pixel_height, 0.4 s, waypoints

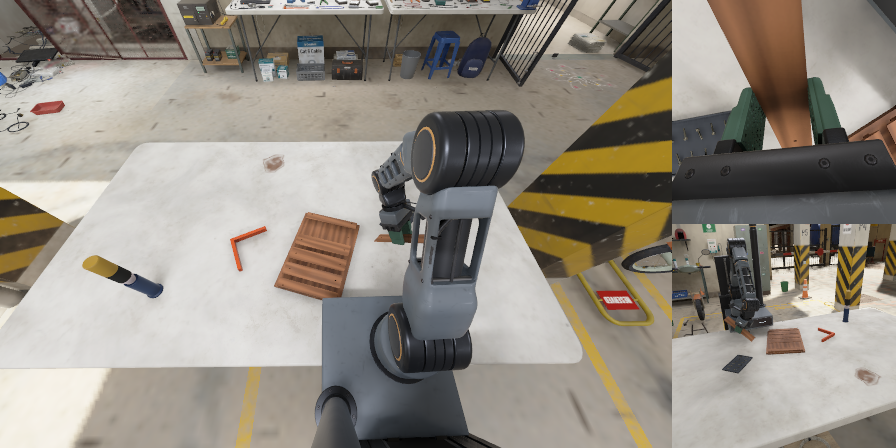R 203 598 351, 33 81 -48, -63 -19 -75, 42. Base. Camera 733, 0 83 55, 100 0 0

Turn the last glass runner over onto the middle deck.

R356225112533478536492
